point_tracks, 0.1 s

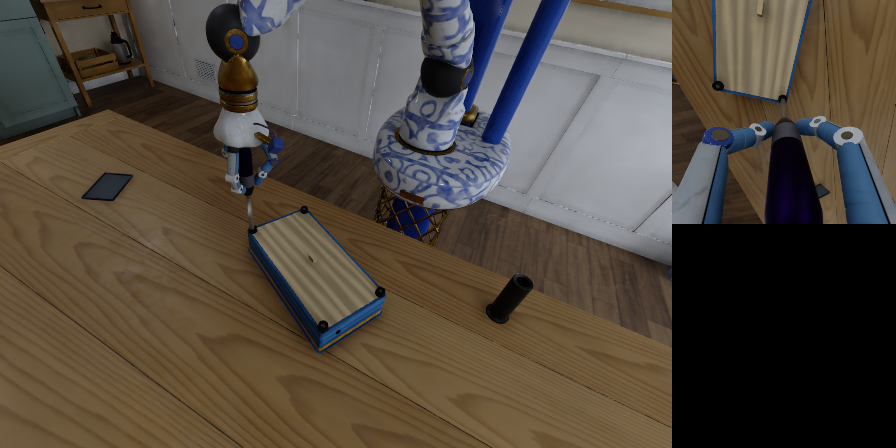R -176 -85 623, -12 74 67, -94 13 -31, 24, tips 0 -20 144, 21 12 145, -14 9 143. Base. Camera 577, 9 -73 -68
0: (240.1, 121.2, 0.543)
1: (256.5, 178.5, 0.630)
2: (233.3, 180.6, 0.616)
3: (0.000, -0.020, 0.144)
4: (0.021, 0.012, 0.145)
5: (-0.014, 0.009, 0.143)
base: (0.000, 0.000, 0.000)

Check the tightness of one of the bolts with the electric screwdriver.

0: (240.3, 122.5, 0.544)
1: (253.1, 179.8, 0.629)
2: (237.6, 181.2, 0.620)
3: (0.001, -0.004, 0.136)
4: (-0.007, -0.005, 0.127)
5: (0.007, 0.001, 0.130)
